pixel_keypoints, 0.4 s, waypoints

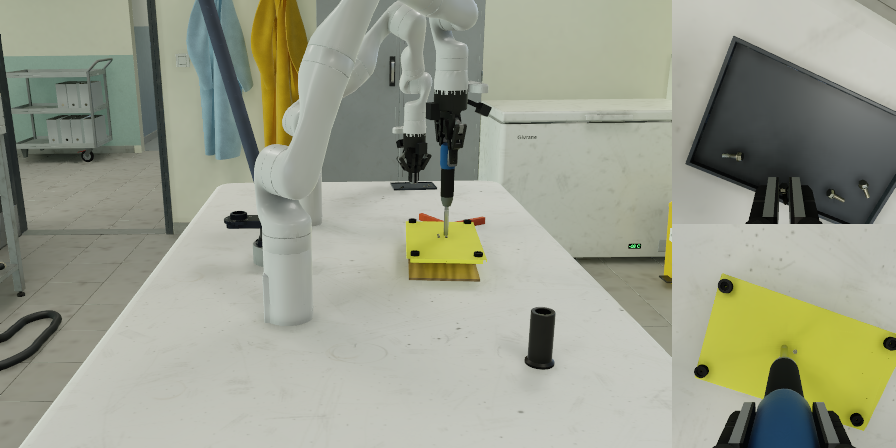R 260 -161 1597, 2 96 28, 24 27 -93, 37. L 263 -163 2350, 1 96 28, 89 -14 44, 6. Camera 1303, -1 -96 -28

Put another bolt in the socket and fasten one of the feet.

R613321501609398490613401511 L577375500580427501572428499
